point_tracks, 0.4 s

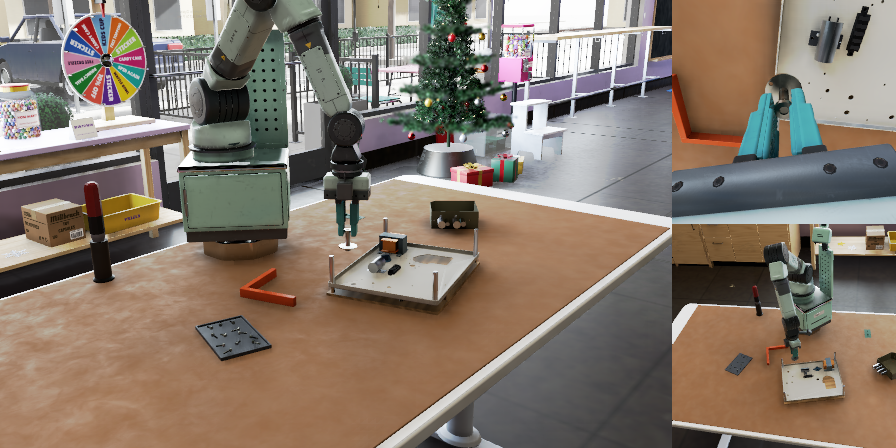R 26 12 1461, 2 95 30, 99 3 -16, 17. Camera 572, -2 -95 -30
0: (346.3, 174.6, 1.425)
1: (338.6, 228.2, 1.464)
2: (355.2, 228.8, 1.459)

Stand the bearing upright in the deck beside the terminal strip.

0: (389.6, 175.9, 1.457)
1: (385.3, 228.2, 1.496)
2: (394.0, 228.9, 1.490)
